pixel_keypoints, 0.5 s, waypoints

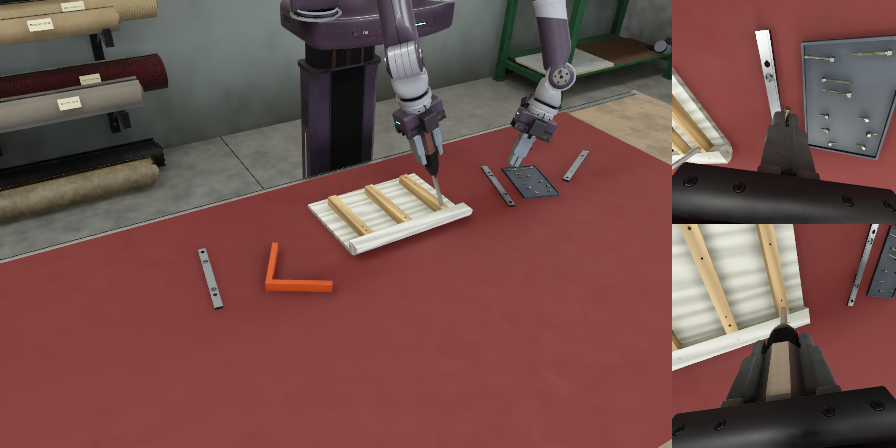R 199 -154 1264, 31 71 63, 83 -52 19, 33. L 448 -161 1471, -36 85 39, 93 36 8, 2. Base. Camera 1543, 1 -81 -58

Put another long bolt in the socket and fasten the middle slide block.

R577294483581374485598358483 L684332496663401496658399482 B500500500
